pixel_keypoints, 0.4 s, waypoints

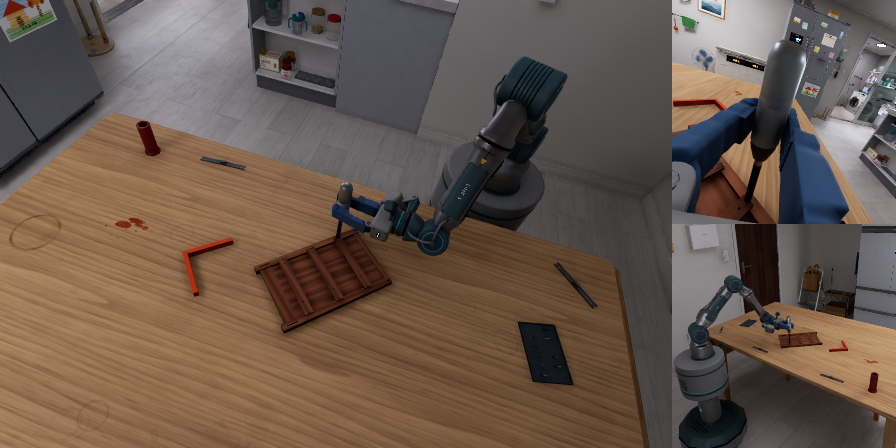R 13 -62 969, -91 -37 19, 41 -69 59, 29. Base. Camera 887, 9 -61 -79

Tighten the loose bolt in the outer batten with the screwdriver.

R547488500502466509506459491 B500500500
